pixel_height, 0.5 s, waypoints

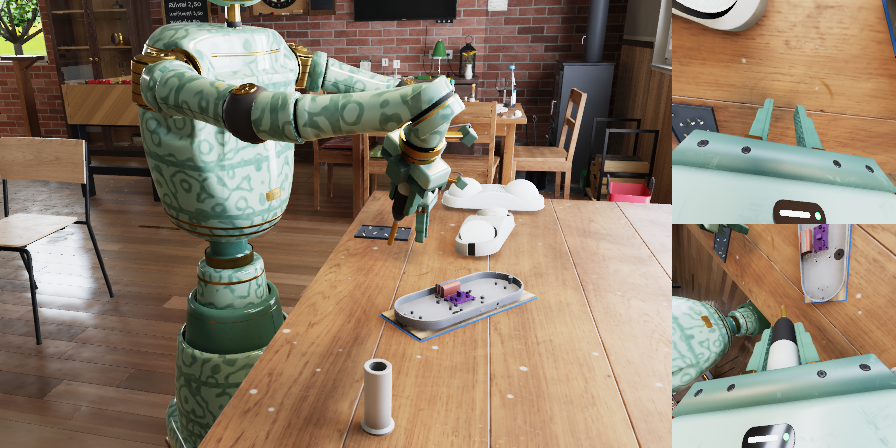R 109 279 941, -12 82 55, 55 52 -66, 30. L 197 474 1301, -3 100 0, -33 -1 -94, 30. Base. Camera 542, -1 32 95, 100 2 0

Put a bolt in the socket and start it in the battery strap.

R402199265500500500470 L407241061502531501500 B500500500
